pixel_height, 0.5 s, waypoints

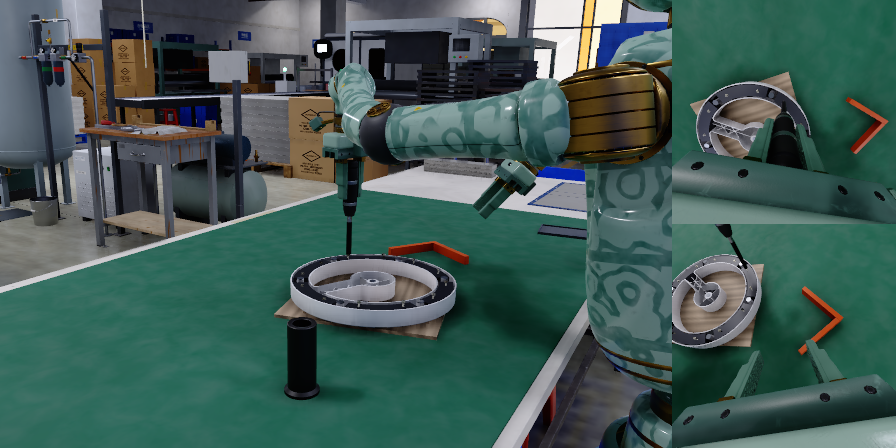R 320 280 1241, -64 77 3, 5 0 100, 60. L 31 236 1182, 0 100 0, 74 0 67, 29. Base. Camera 417, 0 25 97, 100 -1 0

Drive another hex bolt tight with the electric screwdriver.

R481207136 L348193177500500500490
